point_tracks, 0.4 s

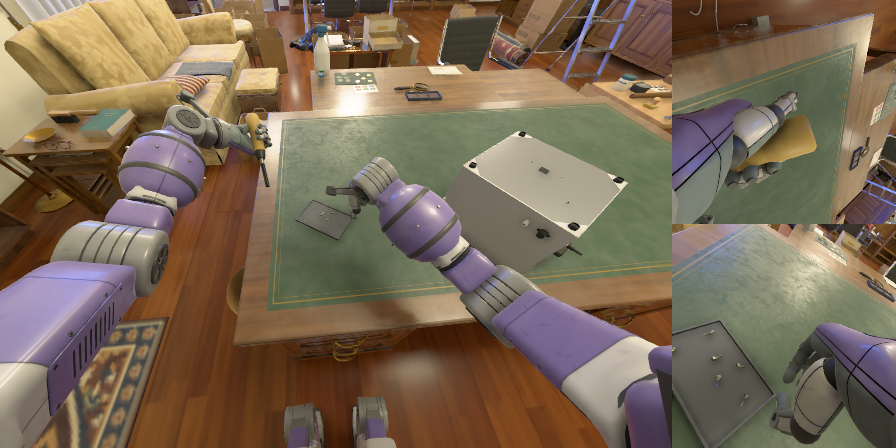R 48 -37 642, -9 64 76, 5 -76 65, 5, tips 17 33 106, 18 61 108, 6 43 74, -10 40 66. L -169 -265 612, 84 -48 27, 12 -31 -94, 0, tips 66 -95 79, 21 -34 83, 5 -29 68, -12 -32 64. Base. Head -5 54. Camera 544, 0 -59 -81
0: (358.6, 176.5, 0.551)
1: (351.6, 213.1, 0.634)
2: (351.7, 206.9, 0.650)
3: (0.017, 0.033, 0.106)
4: (0.018, 0.061, 0.108)
5: (0.006, 0.043, 0.074)
6: (-0.010, 0.040, 0.066)
10: (231.0, 142.7, 0.580)
11: (272.7, 123.3, 0.603)
12: (273.7, 128.6, 0.621)
13: (0.066, -0.095, 0.079)
14: (0.021, -0.034, 0.083)
15: (0.005, -0.029, 0.068)
16: (-0.012, -0.032, 0.064)
base: (0.000, 0.000, 0.000)
head: (-0.091, 0.941)

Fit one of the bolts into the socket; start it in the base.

0: (349.1, 172.8, 0.545)
1: (348.2, 208.3, 0.635)
2: (345.7, 201.9, 0.650)
3: (0.017, 0.032, 0.106)
4: (0.018, 0.062, 0.107)
10: (230.8, 142.4, 0.579)
11: (272.7, 123.2, 0.602)
12: (273.7, 128.5, 0.621)
13: (0.064, -0.095, 0.080)
14: (0.021, -0.035, 0.077)
15: (0.006, -0.030, 0.064)
16: (-0.012, -0.033, 0.060)
